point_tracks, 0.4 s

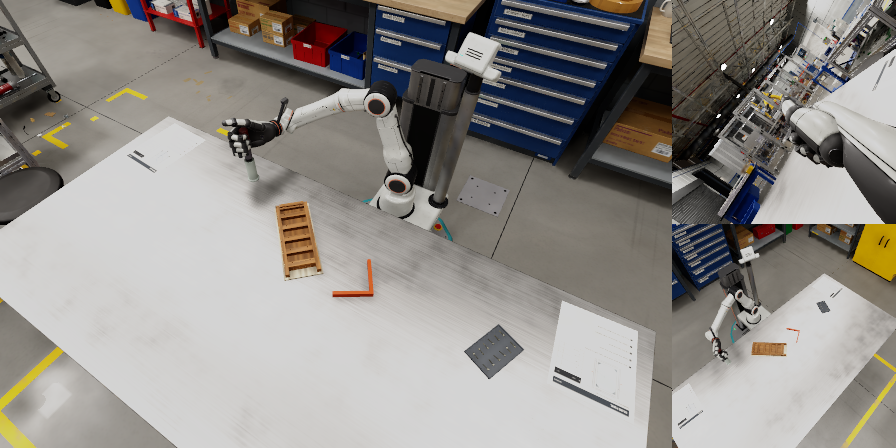R -326 -271 1325, -2 69 -72, -99 -9 -5, 0, tips 78 142 111, 32 75 110, 7 69 105, -17 65 99, -42 74 111. Base. Camera 1847, 0 -63 -78
0: (249.5, 129.5, 1.411)
1: (246.0, 147.1, 1.326)
2: (240.4, 146.5, 1.325)
3: (0.078, 0.142, 0.111)
4: (0.032, 0.075, 0.110)
5: (0.007, 0.069, 0.105)
6: (-0.017, 0.065, 0.099)
7: (-0.042, 0.074, 0.111)
base: (0.000, 0.000, 0.000)

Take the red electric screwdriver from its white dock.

0: (249.4, 129.5, 1.412)
1: (246.0, 147.1, 1.326)
2: (240.4, 146.6, 1.325)
3: (0.077, 0.142, 0.110)
4: (0.032, 0.073, 0.106)
5: (0.007, 0.068, 0.102)
6: (-0.017, 0.065, 0.097)
7: (-0.041, 0.074, 0.111)
